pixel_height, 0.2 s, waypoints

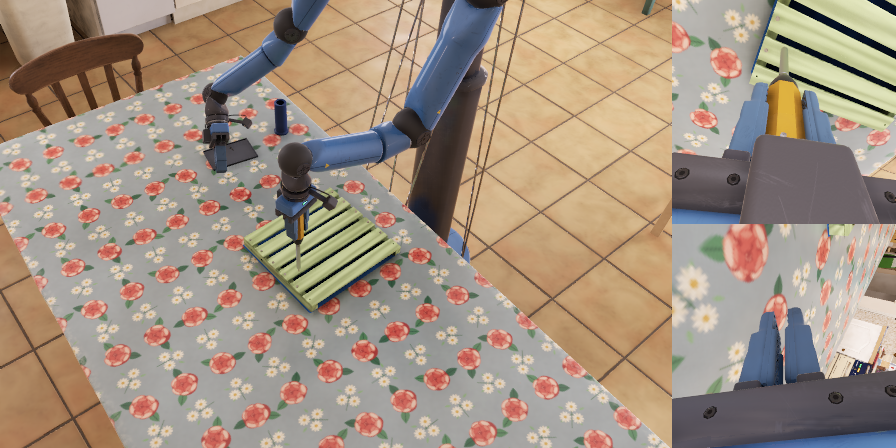R -302 1342 1445, 12 55 -82, 28 -81 -51, 10. L -63 1195 1076, 0 100 0, 60 0 80, 29. Base. Camera 1414, 2 74 68, 100 -2 0

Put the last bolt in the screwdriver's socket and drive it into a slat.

R218165068508478523501 L304242216500500500472 B500500500
